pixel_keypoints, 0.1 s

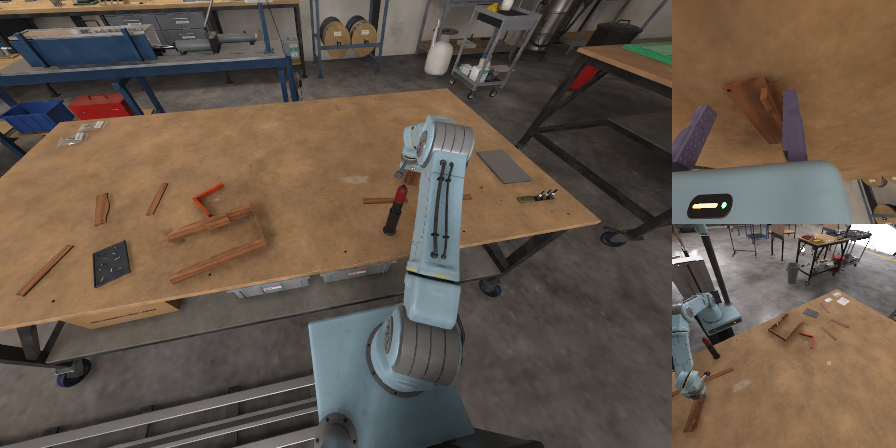R 291 -208 958, 4 51 86, -93 -30 22, 71. Base. Camera 675, 0 -61 -79

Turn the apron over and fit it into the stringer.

R572401516576435517555427517
